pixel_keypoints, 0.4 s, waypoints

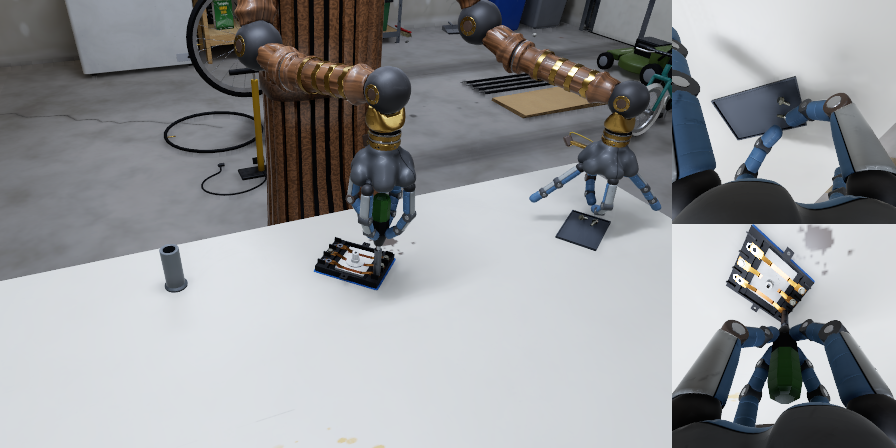R 88 6 1077, -1 85 52, 84 29 -46, 26, tips 0 -23 177, 24 0 177, 0 23 178, -22 0 179. L 642 -40 1329, -1 83 56, 11 -55 82, 14, tips 0 17 163, 146 0 158, 0 -17 163, -146 0 157. Base. Camera 745, 1 -83 -56

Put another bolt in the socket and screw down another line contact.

R543394485536473483550478490t499526483i465500477m500462473r537499475 L768411500752468502756481498t500500500i500500500m500500500r500500500 B500500500
